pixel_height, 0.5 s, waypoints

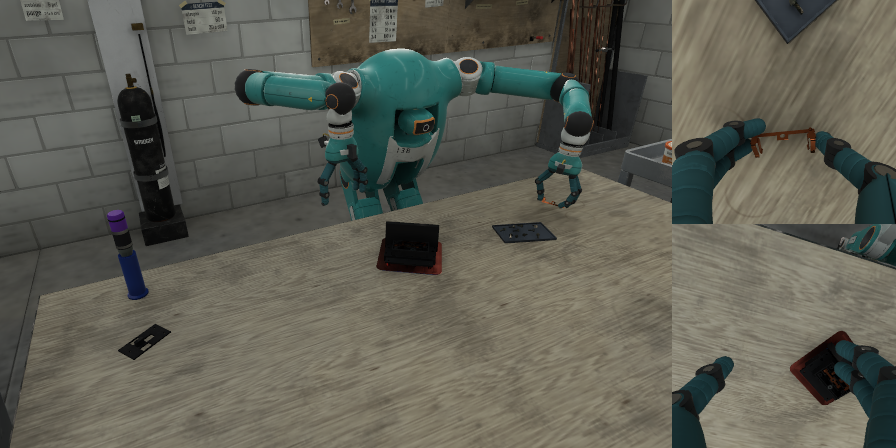R 2 480 1065, 0 100 0, 74 0 67, 99, tips 0 -59 145, 12 58 147, -12 58 147. L 647 621 1279, -12 99 -3, -78 -8 62, 53, tips 0 38 145, 12 -26 146, -12 -38 147. Base. Camera 664, -1 47 88, 100 3 0

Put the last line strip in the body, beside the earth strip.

R342191184500500500501t500500500i500500500m500500500 L551198045513420520485t500491499i500500500m500512498 B500500500
